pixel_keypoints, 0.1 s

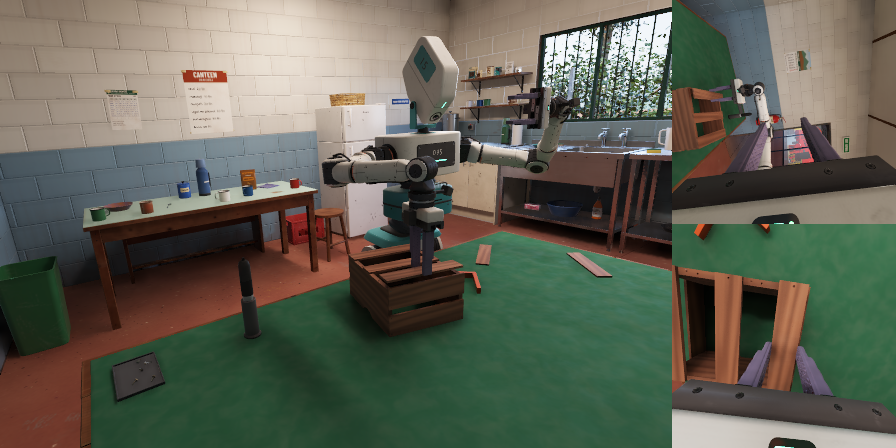R 227 113 1009, 5 96 27, 33 24 -92, 46. L 547 -354 1178, -85 18 -49, -5 -96 -27, 62. Base. Camera 555, -5 -96 -26

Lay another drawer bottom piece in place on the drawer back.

R584500503578560498589570507 L697327500675308500673349500 B500500500
